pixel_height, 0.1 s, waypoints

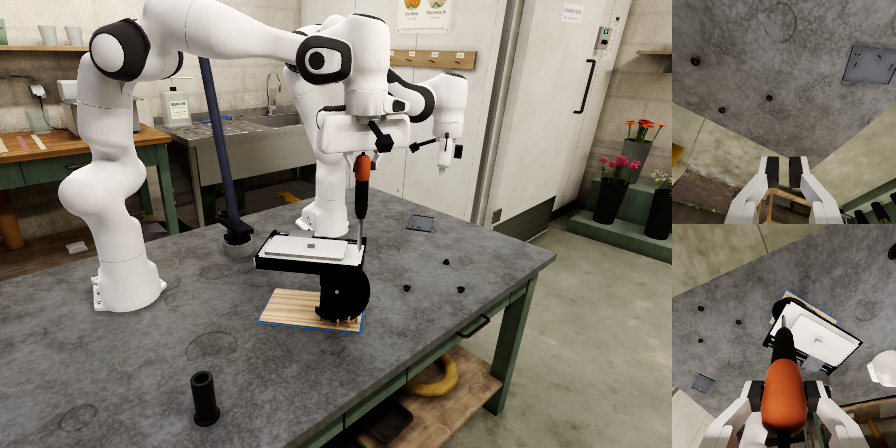R 62 231 834, 1 100 0, -94 0 -35, 34. L 339 349 1216, 0 100 0, 25 0 97, 9. Camera 649, 1 41 91, 100 -2 0

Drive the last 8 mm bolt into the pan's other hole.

R362168409500500500490 L441169300499500501501
